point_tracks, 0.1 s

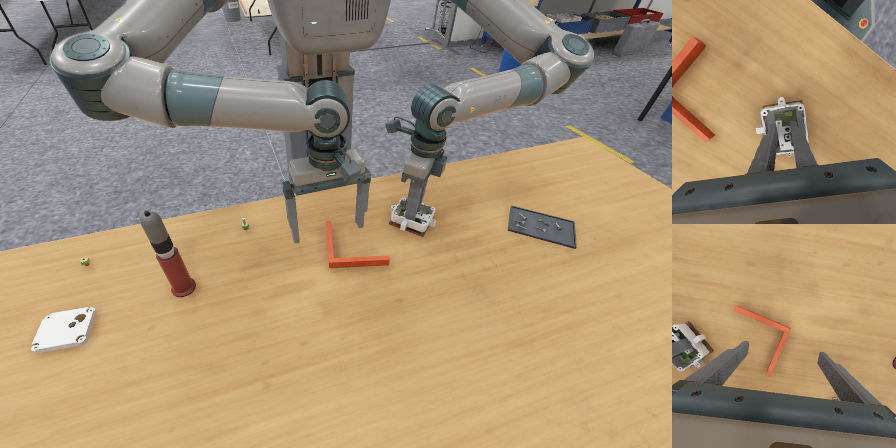R -16 8 722, 0 73 69, -95 22 -23, 128. L 186 -32 838, -1 73 68, 50 -58 64, 24. Base. Camera 589, 0 -73 -69
0: (326.4, 180.1, 0.639)
1: (360.3, 219.1, 0.739)
2: (292.5, 234.8, 0.705)
10: (421.0, 168.1, 0.756)
11: (415.3, 204.9, 0.852)
12: (408.8, 215.0, 0.824)
base: (0.000, 0.000, 0.000)

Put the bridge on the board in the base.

0: (326.4, 180.2, 0.639)
1: (360.3, 219.2, 0.739)
2: (292.5, 234.8, 0.705)
10: (421.0, 168.2, 0.756)
11: (413.6, 207.7, 0.844)
12: (410.6, 212.3, 0.831)
